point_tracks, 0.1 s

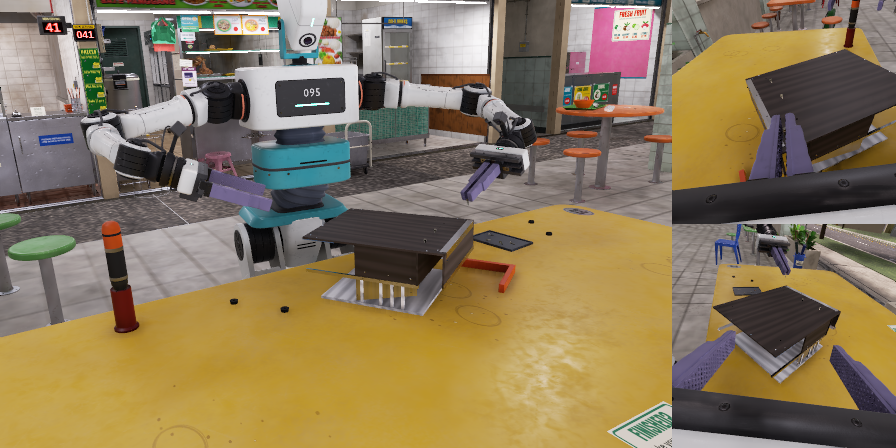R -154 -58 1118, 92 25 29, 22 27 -94, 128. L 305 -69 1237, -63 62 -47, -70 -20 68, 6. Base. Camera 500, -4 -96 -29
0: (203.1, 179.2, 1.084)
1: (257.6, 187.7, 1.188)
2: (264.2, 203.7, 1.049)
10: (494.0, 163.3, 1.294)
11: (463.2, 192.0, 1.246)
12: (473.1, 193.8, 1.228)
base: (0.000, 0.000, 0.000)

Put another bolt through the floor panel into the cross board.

0: (203.3, 179.1, 1.084)
1: (257.7, 187.7, 1.188)
2: (264.4, 203.7, 1.049)
10: (490.9, 174.2, 1.279)
11: (459.9, 198.9, 1.222)
12: (467.6, 200.6, 1.209)
